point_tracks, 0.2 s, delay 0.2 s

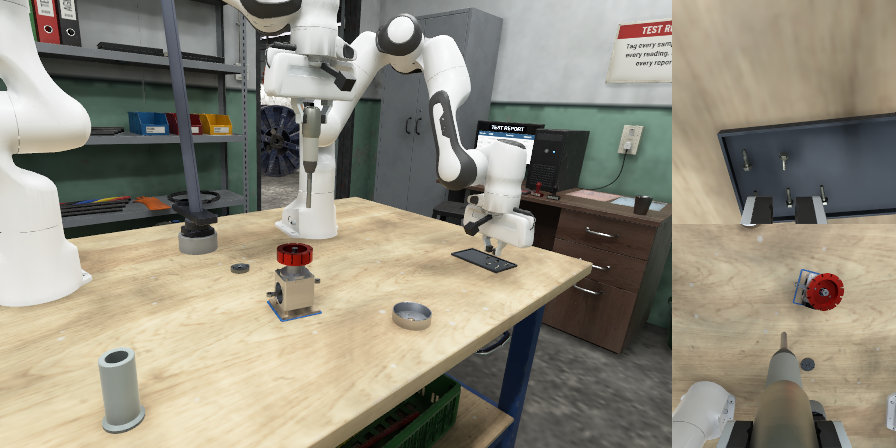R -48 -211 778, -5 96 28, -75 15 -64, 37. L 421 67 1058, -5 96 28, -46 -27 84, 14. Camera 389, 5 -96 -28
0: (312.8, 50.5, 0.744)
1: (322.1, 116.6, 0.797)
2: (299.1, 116.0, 0.760)
10: (499.3, 204.6, 1.025)
11: (487.0, 246.1, 1.073)
12: (497.0, 250.2, 1.044)

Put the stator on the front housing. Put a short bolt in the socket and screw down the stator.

0: (312.9, 49.9, 0.744)
1: (314.9, 115.8, 0.785)
2: (306.9, 115.6, 0.772)
10: (498.9, 206.9, 1.027)
11: (487.2, 248.4, 1.073)
12: (496.0, 252.0, 1.048)
